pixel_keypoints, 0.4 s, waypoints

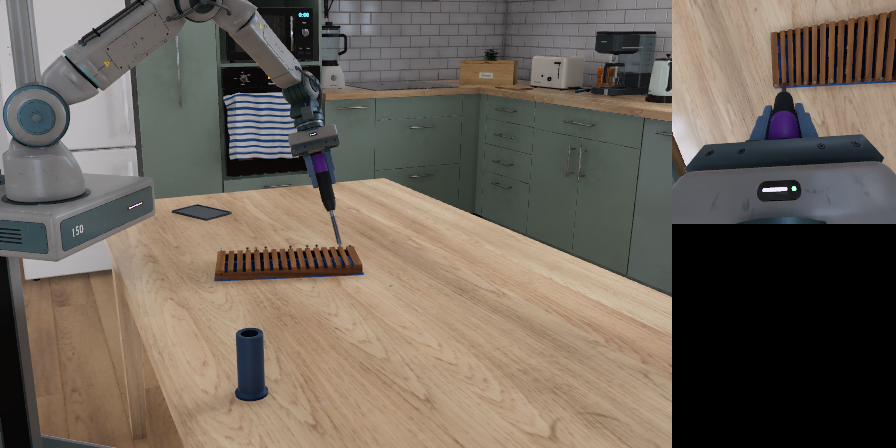R -28 -100 1652, 25 97 -7, -97 24 -10, 31. Base. Camera 513, 0 -96 -27

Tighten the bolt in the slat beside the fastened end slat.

R484353478503428486484433487 B500500500
